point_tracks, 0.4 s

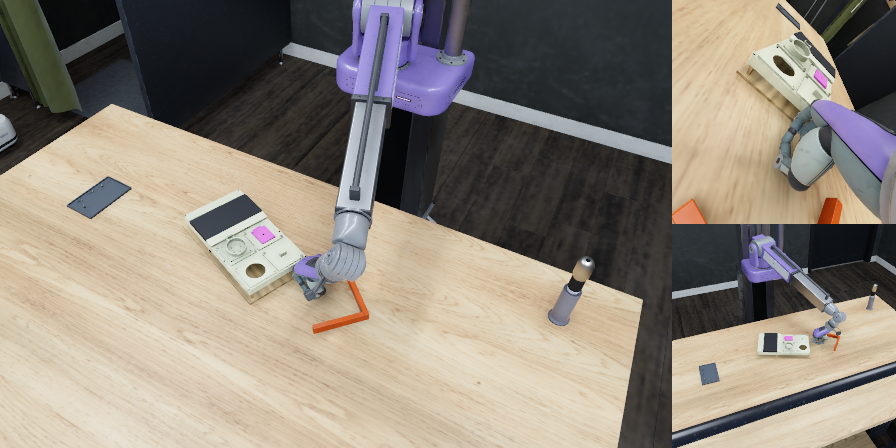R -66 165 1276, 0 70 71, -67 -53 52, 0, tips 17 41 103, 20 53 102, 7 33 76, -8 29 69, -17 31 61. Base. Camera 1021, 1 -71 -71
0: (305.6, 259.1, 1.191)
1: (310.0, 294.4, 1.271)
2: (304.7, 289.3, 1.281)
3: (0.017, 0.041, 0.103)
4: (0.020, 0.053, 0.102)
5: (0.007, 0.033, 0.076)
6: (-0.008, 0.029, 0.069)
7: (-0.017, 0.031, 0.061)
base: (0.000, 0.000, 0.000)

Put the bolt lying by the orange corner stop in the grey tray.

0: (305.5, 258.4, 1.189)
1: (310.0, 293.8, 1.269)
2: (304.6, 288.7, 1.280)
3: (0.017, 0.043, 0.102)
4: (0.021, 0.051, 0.100)
6: (-0.008, 0.029, 0.067)
7: (-0.016, 0.031, 0.062)
